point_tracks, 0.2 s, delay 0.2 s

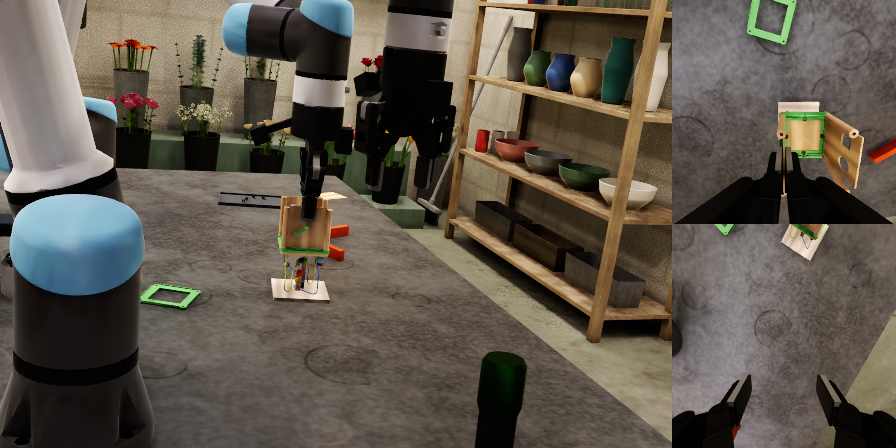R 78 -60 973, -10 96 25, 80 -7 59, 69. L -41 -30 1195, -10 96 25, -11 -27 96, 1. Camera 439, 10 -96 -26
0: (411.5, 73.8, 0.943)
1: (370.6, 174.6, 0.947)
2: (425.8, 172.1, 0.999)
10: (315.8, 123.4, 1.165)
11: (307.3, 201.5, 1.205)
12: (308.4, 204.9, 1.185)

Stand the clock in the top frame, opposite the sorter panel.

0: (411.3, 73.8, 0.942)
1: (370.5, 174.6, 0.947)
2: (425.8, 172.1, 0.999)
10: (315.5, 124.4, 1.163)
11: (307.0, 202.6, 1.203)
12: (308.1, 205.9, 1.184)
